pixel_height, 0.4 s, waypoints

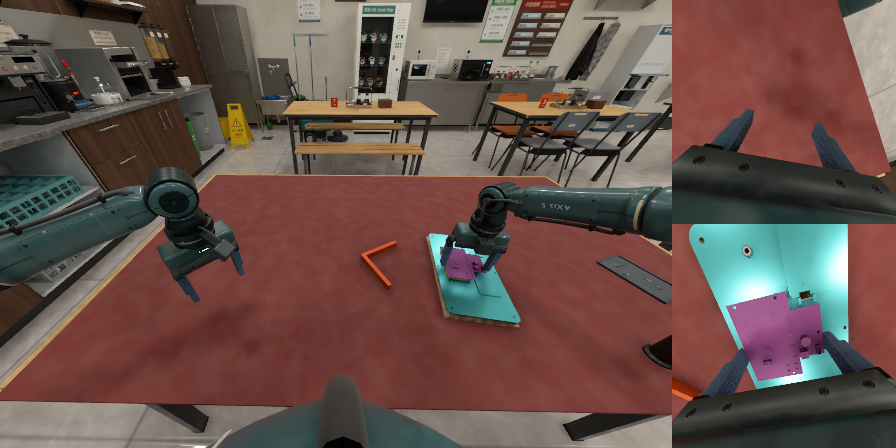R 354 461 418, 0 100 0, 99 0 -17, 103. L -242 376 291, 0 100 0, -71 0 -70, 82. Base. Camera 509, 0 61 79, 100 0 0

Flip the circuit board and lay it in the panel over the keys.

R463264039500500499492 L217281133500500500500 B500499500
